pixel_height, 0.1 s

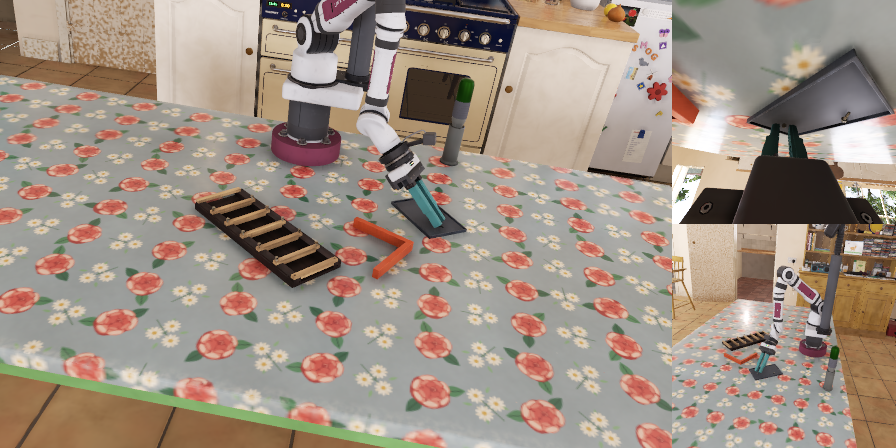R 286 625 1104, 64 70 -31, 44 0 90, 12. Camera 644, 6 51 86, 99 -12 0

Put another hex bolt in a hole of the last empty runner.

R436219016500500500500
